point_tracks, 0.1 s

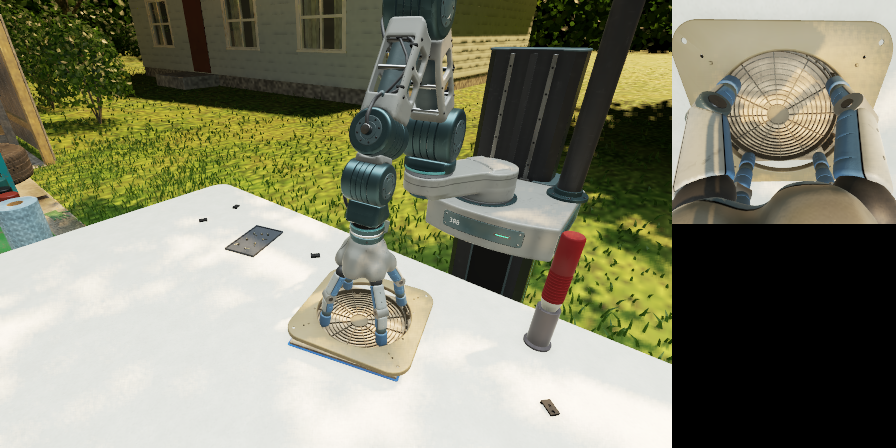R 54 163 702, 0 88 47, 34 44 -83, 144, tips 0 -84 160, 83 0 161, 0 79 163, -79 0 163. Base. Camera 523, 0 -88 -47
0: (364.8, 254.4, 0.646)
1: (347.3, 281.9, 0.771)
2: (381.2, 335.4, 0.634)
3: (0.000, -0.084, 0.160)
4: (0.083, 0.000, 0.161)
5: (0.000, 0.079, 0.163)
6: (-0.079, 0.000, 0.163)
base: (0.000, 0.000, 0.000)

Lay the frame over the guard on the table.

0: (364.4, 253.9, 0.646)
1: (345.5, 279.5, 0.777)
2: (383.1, 338.2, 0.627)
3: (0.000, -0.124, 0.137)
4: (0.133, 0.000, 0.128)
5: (0.000, 0.134, 0.127)
6: (-0.134, 0.000, 0.128)
